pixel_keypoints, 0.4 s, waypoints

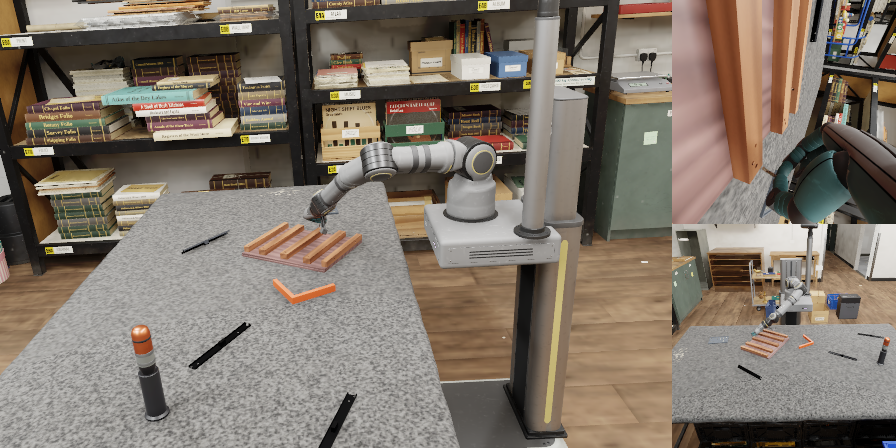R -53 -8 1939, 42 34 84, -87 -13 48, 0, tips 15 33 90, 16 44 92, 6 37 58. Base. Camera 743, -6 -93 -36

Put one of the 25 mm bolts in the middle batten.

R467477501t500501499i500499499m500500501 B500501500
